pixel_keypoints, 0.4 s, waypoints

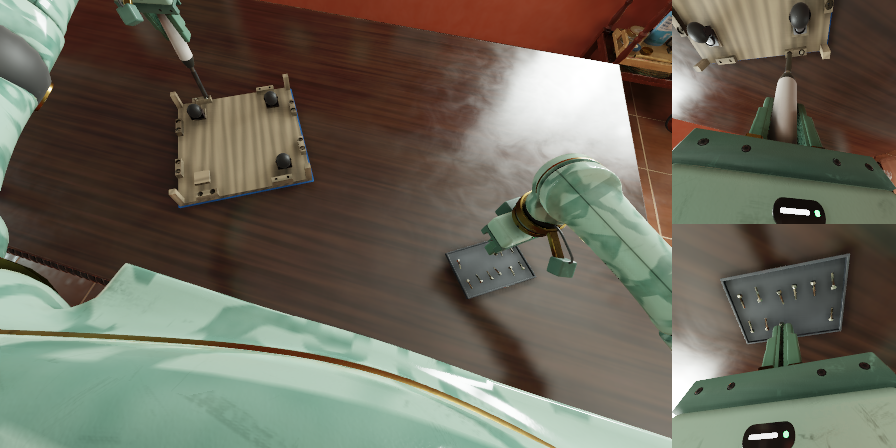R 309 45 566, 0 44 90, -94 31 -15, 3. L -339 -404 616, 4 14 99, -99 -11 6, 30. Base. Camera 1321, 0 -44 -90

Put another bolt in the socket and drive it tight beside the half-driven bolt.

R693491500662529501650537499 L299140499335216498344216501 B500500500
